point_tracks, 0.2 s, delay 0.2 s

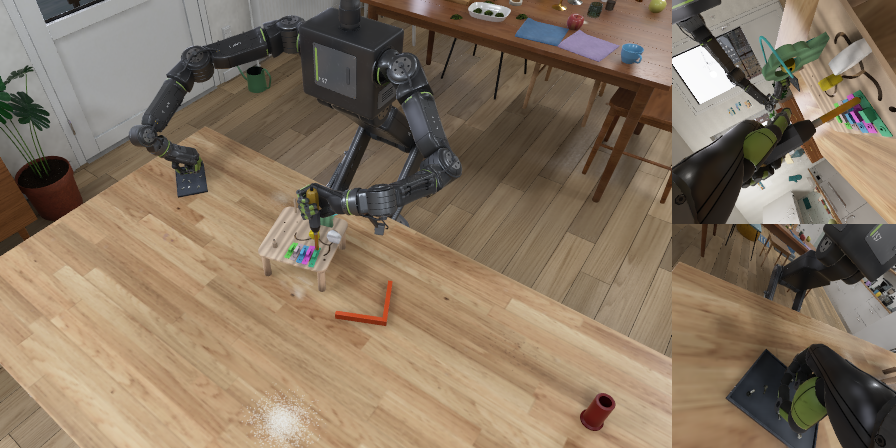R -480 -166 1739, 2 70 72, 93 -28 25, 0, tips 18 40 106, 19 53 108, 6 43 69, -10 41 62, -22 40 56. L -100 -9 1267, -87 50 -4, 37 59 -72, 0, tips 64 -97 79, 21 -38 82, 5 -30 64, -11 -29 61, -28 -39 69. Base. Camera 1890, -2 -70 -71
0: (182.0, 143.9, 1.653)
1: (187.2, 173.8, 1.737)
2: (193.2, 172.3, 1.742)
3: (0.018, 0.040, 0.106)
4: (0.019, 0.053, 0.108)
5: (0.006, 0.043, 0.069)
6: (-0.010, 0.041, 0.062)
7: (-0.022, 0.040, 0.056)
10: (336.8, 194.9, 1.272)
11: (295.1, 221.9, 1.260)
12: (292.5, 217.1, 1.275)
13: (0.064, -0.097, 0.079)
14: (0.021, -0.038, 0.082)
15: (0.005, -0.030, 0.064)
16: (-0.011, -0.029, 0.061)
17: (-0.028, -0.039, 0.069)
base: (0.000, 0.000, 0.000)

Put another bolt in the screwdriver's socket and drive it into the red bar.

0: (179.4, 137.3, 1.650)
1: (185.8, 170.2, 1.722)
2: (191.8, 168.6, 1.727)
3: (0.018, 0.041, 0.105)
4: (0.019, 0.051, 0.107)
7: (-0.021, 0.040, 0.056)
10: (332.1, 192.6, 1.273)
11: (291.7, 221.5, 1.264)
12: (289.2, 217.0, 1.279)
13: (0.064, -0.096, 0.080)
14: (0.021, -0.038, 0.079)
15: (0.005, -0.031, 0.060)
16: (-0.011, -0.031, 0.057)
17: (-0.028, -0.039, 0.068)
